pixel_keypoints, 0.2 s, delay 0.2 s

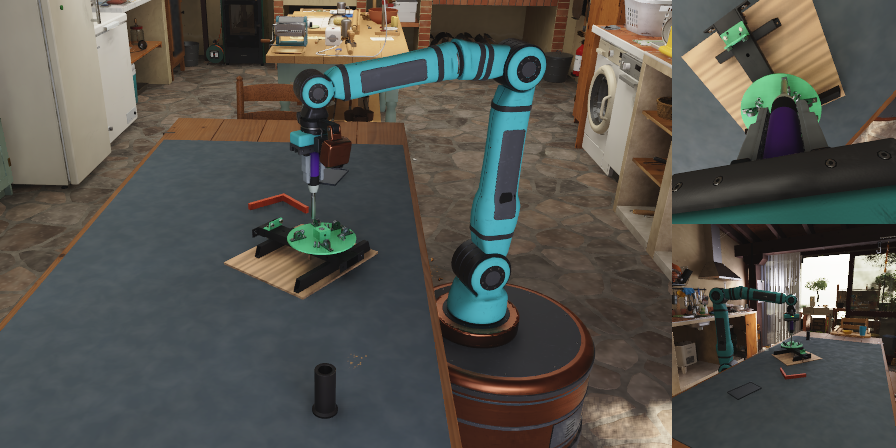R -57 -121 1717, -1 91 42, 81 -24 54, 29. Base. Camera 846, 1 -90 -43

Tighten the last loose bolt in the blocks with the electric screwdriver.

R477361501474430506480428496 B500500500
